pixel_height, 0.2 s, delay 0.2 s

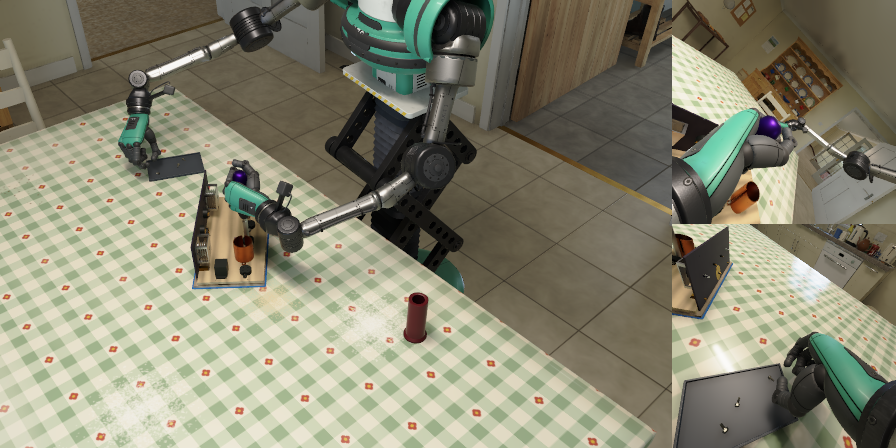R -496 1038 1514, 26 96 -14, -34 -4 -94, 8, tips 18 31 106, 18 63 108, 6 44 74, -10 40 66, -22 39 59. L -212 873 1268, -6 -7 100, 99 13 7, 0, tips 35 -64 103, 19 -37 69, 6 -36 69, -9 -31 64, -22 -30 63. Base. Camera 1069, 0 63 77, 100 1 0

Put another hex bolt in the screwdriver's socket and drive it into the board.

R151170013500500500501t500500500i500500500m500500500r500500500l500500500 L242167193501500500500t499499499i501491487m499493489r499490490l500491486 B500500500
